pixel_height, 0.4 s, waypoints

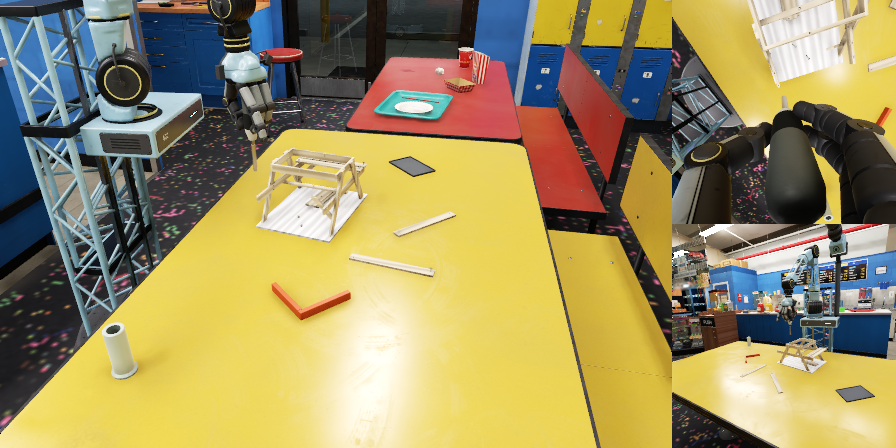R -226 414 1245, 3 100 0, 74 -2 -68, 25, tips 0 -22 175, 30 18 177, 0 27 178, -30 95 177. Base. Camera 729, 0 49 87, 100 1 0

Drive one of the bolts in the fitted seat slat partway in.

R276104315501488501485t500523489i500480492m500478492r500500500 B500500500
